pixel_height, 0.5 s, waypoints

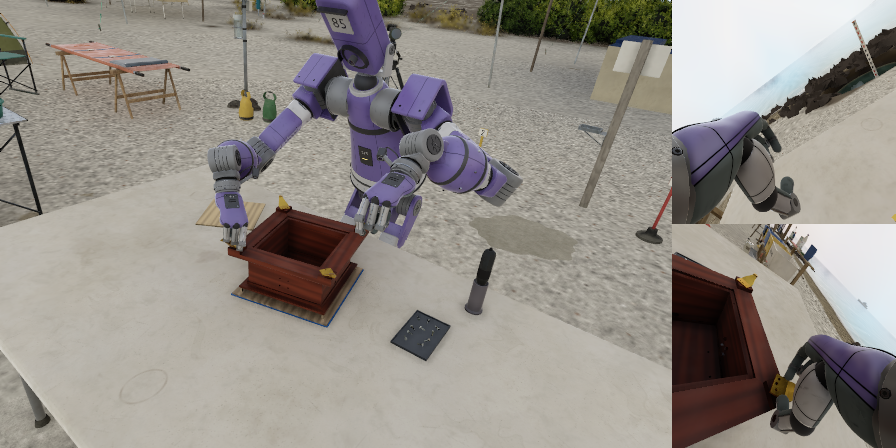R -208 613 941, -7 100 -7, 39 -4 -92, 14, tips 16 27 107, 17 66 108, 6 45 63, -10 43 56. L 94 441 743, -20 94 -29, 52 35 78, 24, tips 16 -19 107, 17 -74 108, 6 -44 74, -10 -40 66. Base. Camera 763, 4 49 87, 100 -7 0

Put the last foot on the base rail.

R235247146500500500486t499504497i501492496m500500501r500500500 L366236322500500500499t500500500i500500499m500500500r500500500 B500500500
